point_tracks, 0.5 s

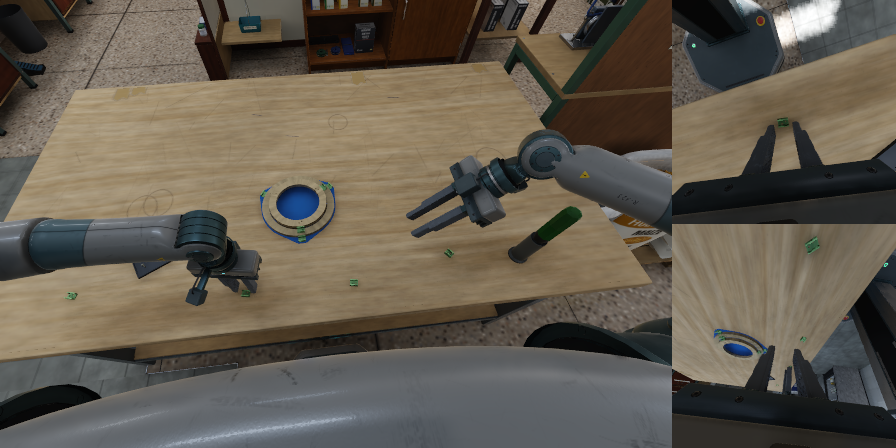R 178 -1 637, -64 45 63, 12 86 -50, 34. L -221 151 694, -1 51 86, -100 -5 2, 33. Camera 701, 0 -50 -86
0: (465.0, 195.4, 0.562)
1: (412.0, 212.5, 0.650)
2: (418.2, 233.4, 0.623)
10: (228.0, 266.8, 0.591)
11: (232.6, 285.1, 0.694)
12: (254.2, 286.2, 0.693)

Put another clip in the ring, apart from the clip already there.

0: (465.1, 195.4, 0.562)
1: (412.1, 212.5, 0.650)
2: (418.2, 233.4, 0.623)
10: (230.1, 269.1, 0.600)
11: (234.9, 286.6, 0.704)
12: (255.0, 287.7, 0.703)
